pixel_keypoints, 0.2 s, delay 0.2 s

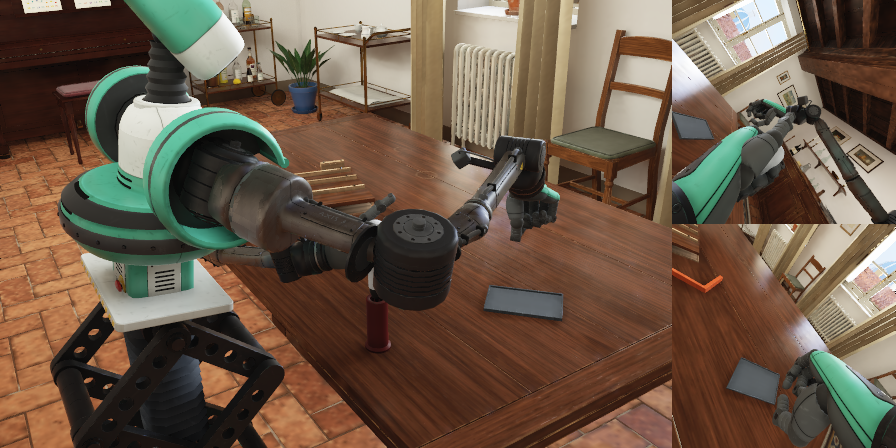R 331 26 1172, 5 91 42, 50 -38 77, 2, tips 18 35 106, 18 59 108, 7 44 75, -10 40 66, -21 39 60. L 92 29 1065, 52 8 -85, -80 39 -46, 0, tips 69 -93 79, 21 -34 76, 5 -28 64, -11 -26 60, -26 -29 66. Base. Camera 706, -4 -91 -41

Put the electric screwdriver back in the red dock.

R687427500680525498684516502t500499500i500500500m500500500r499500500l501500499 L515519503551534503560527503t495498502i500500495m500497495r500498495l500498496 B500500500
